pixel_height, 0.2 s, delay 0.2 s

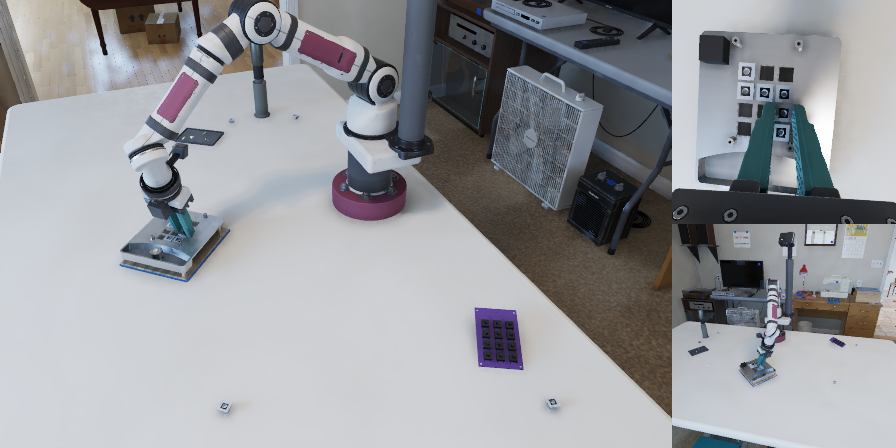R -309 670 911, 2 92 38, 94 12 -33, 16. Camera 721, 0 59 81, 100 0 0

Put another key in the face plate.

R184228050500500499515
